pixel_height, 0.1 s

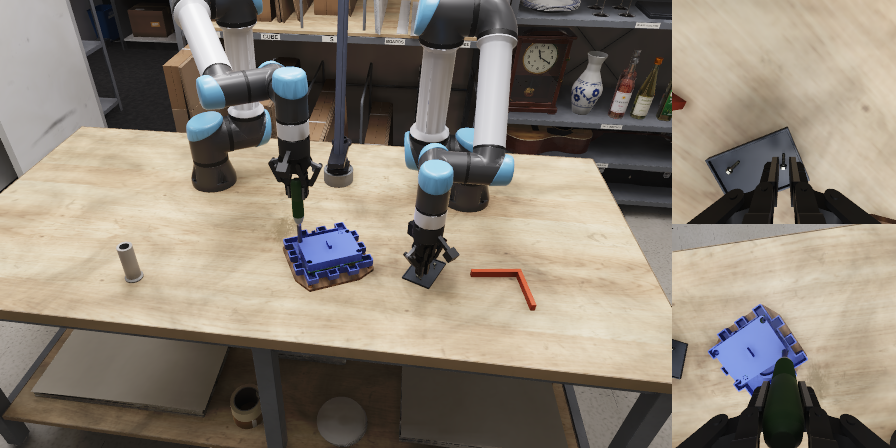R -100 687 1054, 1 100 -2, -97 1 26, 30. L 220 866 963, -1 100 1, -82 0 -58, 11. Camera 917, 0 60 80, 100 0 0

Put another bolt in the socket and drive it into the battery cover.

R296190226501499499480 L422266051500500500500
